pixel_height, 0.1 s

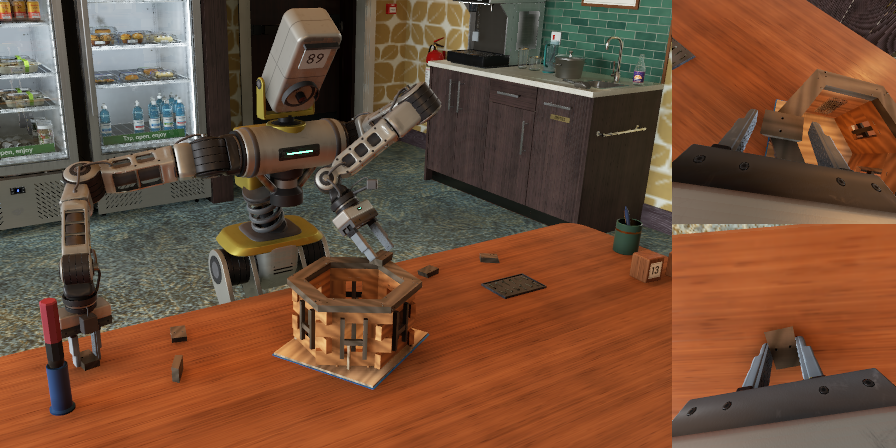R -530 811 1368, -1 100 0, 76 0 65, 33. L 111 637 1574, 60 70 -39, -53 -2 -85, 72. Base. Camera 827, 0 34 94, 100 -1 0

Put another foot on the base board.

R086356015500500500490 L382244203498497504503
